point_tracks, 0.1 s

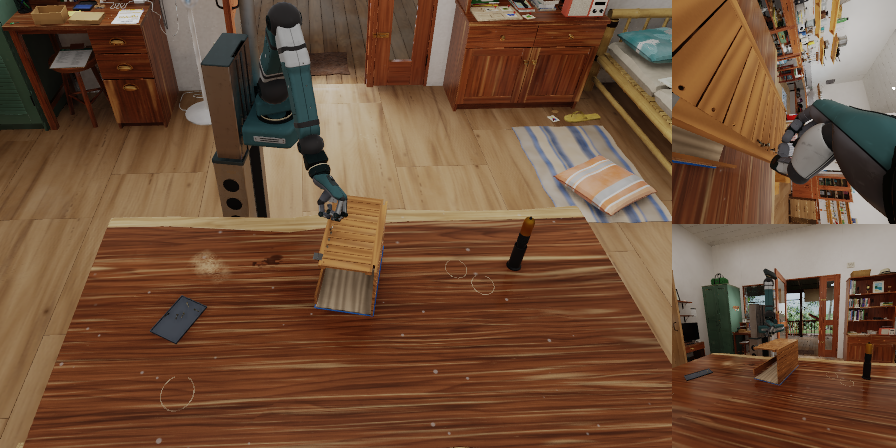R -21 -5 1523, -22 97 13, 81 26 -52, 0, tips 18 38 103, 19 56 104, 7 43 71. Base. Camera 1282, 1 -73 -69
0: (337.1, 181.2, 1.508)
1: (325.2, 220.4, 1.529)
2: (330.7, 222.1, 1.518)
3: (0.018, 0.038, 0.103)
4: (0.019, 0.056, 0.104)
5: (0.007, 0.043, 0.071)
base: (0.000, 0.000, 0.000)

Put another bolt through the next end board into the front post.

0: (335.4, 182.8, 1.491)
1: (323.5, 220.8, 1.530)
2: (330.6, 223.9, 1.514)
3: (0.017, 0.030, 0.107)
4: (0.018, 0.063, 0.108)
5: (0.007, 0.043, 0.073)
